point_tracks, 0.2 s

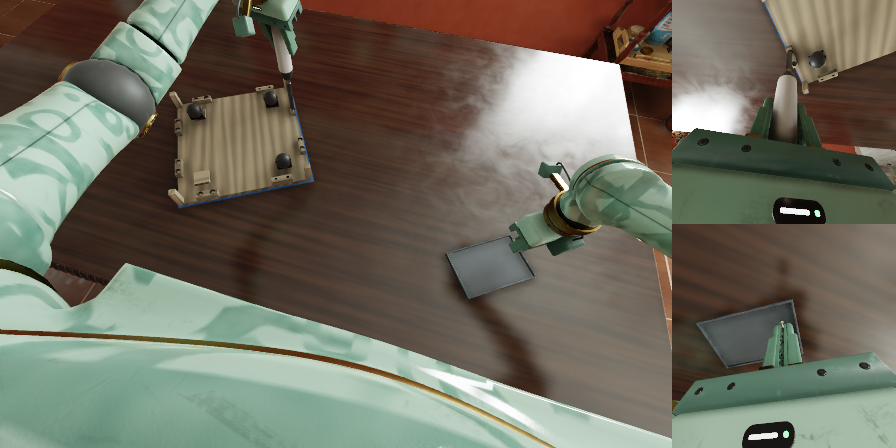R 354 41 561, 0 41 91, 96 -25 11, 3. L -107 -368 594, 14 16 98, -89 -41 20, 30. Base. Camera 1321, 0 -44 -90
0: (562.6, 218.2, 0.451)
1: (513.1, 246.0, 0.559)
2: (523.5, 242.9, 0.562)
10: (259.1, -12.8, 0.476)
11: (272.2, 39.8, 0.598)
12: (293.0, 46.6, 0.589)
base: (0.000, 0.000, 0.000)

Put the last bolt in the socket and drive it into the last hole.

0: (553.4, 216.1, 0.439)
1: (503.6, 235.5, 0.555)
2: (516.3, 232.3, 0.555)
10: (260.6, -30.2, 0.450)
11: (280.6, 30.6, 0.569)
12: (289.3, 33.4, 0.565)
